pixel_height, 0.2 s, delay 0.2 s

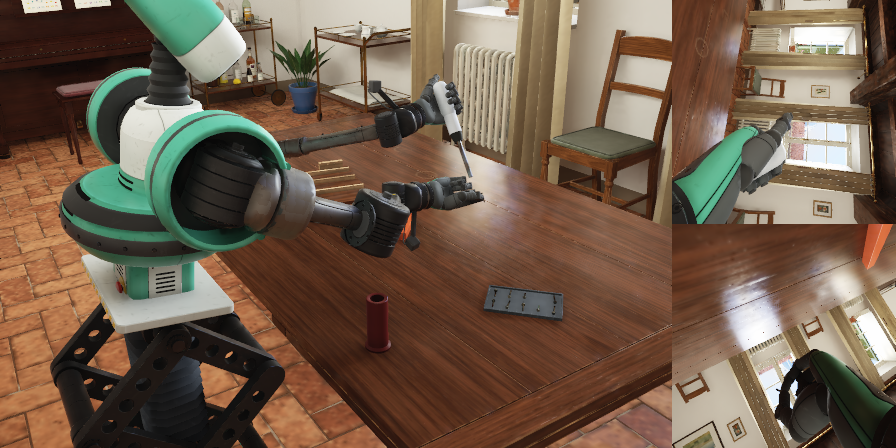R 311 565 1365, 98 -17 -13, 20 44 87, 0, tips 18 41 106, 19 53 108, 7 45 63, -11 43 56, -22 41 51. L 273 334 1492, 85 -53 6, -19 -40 -89, 0, tips 66 -96 78, 21 -40 85, 5 -33 76, -11 -32 71, -28 -41 75. Base. Camera 706, -2 41 91, 100 4 0

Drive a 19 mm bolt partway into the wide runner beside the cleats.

R483191147492494495500t503515491i503486489m500500501r500500500l500500500 L464086360500500500500t498500502i501500493m500498493r500499495l500499498 B500500500
